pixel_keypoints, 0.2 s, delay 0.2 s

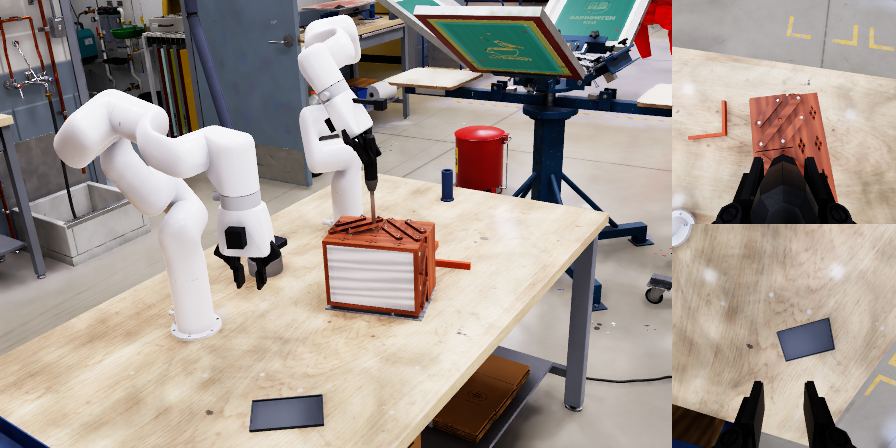R -168 100 1377, 6 92 39, 97 3 -23, 34. L 78 -176 1709, 51 85 11, -46 38 -81, 34. Camera 907, -7 -92 -39

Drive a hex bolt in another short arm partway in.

L507325499529391507532388491
